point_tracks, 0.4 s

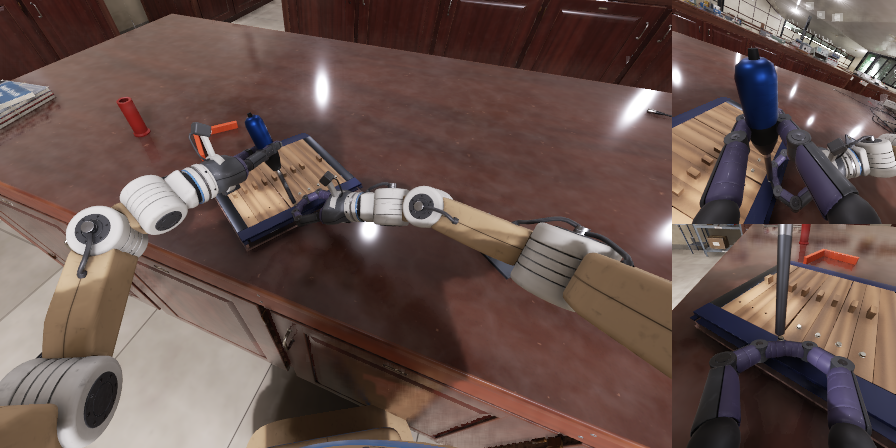R -90 -40 687, -82 -4 57, 43 -69 58, 0, tips 0 -4 130, 0 4 130. L -116 -148 576, 64 -51 58, 73 17 -66, 15, tips 0 -8 150, 0 -40 157. Base. Head -8 50. Camera 534, 0 -64 -77
0: (339.1, 205.9, 0.619)
1: (293.5, 208.3, 0.682)
2: (297.9, 202.6, 0.693)
3: (0.000, -0.004, 0.130)
4: (0.000, 0.004, 0.130)
10: (221.1, 171.8, 0.507)
11: (280.1, 146.1, 0.564)
12: (269.3, 146.1, 0.587)
13: (0.000, -0.008, 0.150)
14: (0.000, -0.040, 0.157)
base: (0.000, 0.000, 0.000)
head: (-0.141, 0.874)

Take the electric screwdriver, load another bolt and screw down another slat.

0: (339.0, 205.9, 0.619)
1: (293.4, 208.3, 0.682)
2: (297.8, 202.6, 0.693)
3: (0.000, 0.004, 0.124)
4: (0.000, -0.009, 0.122)
10: (222.5, 172.8, 0.509)
11: (278.8, 147.1, 0.571)
12: (272.4, 147.0, 0.585)
13: (0.002, -0.060, 0.106)
14: (-0.002, 0.027, 0.138)
head: (-0.140, 0.874)
